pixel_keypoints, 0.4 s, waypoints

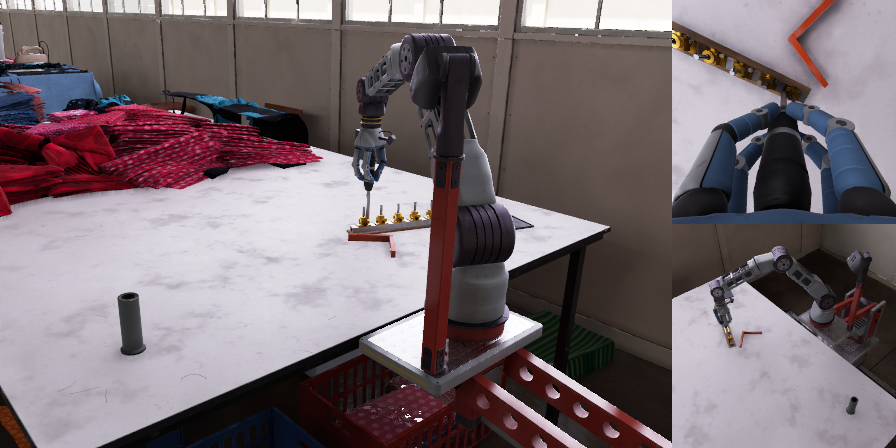R 98 -141 1824, -2 94 33, -67 23 -70, 5, tips 19 -11 146, 18 10 145, -18 11 145, -18 -12 146. Base. Camera 635, 2 -94 -33

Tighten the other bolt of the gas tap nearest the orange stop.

R533372501533430499530431503t497516492i507478488m507476487r507523488 B500500500
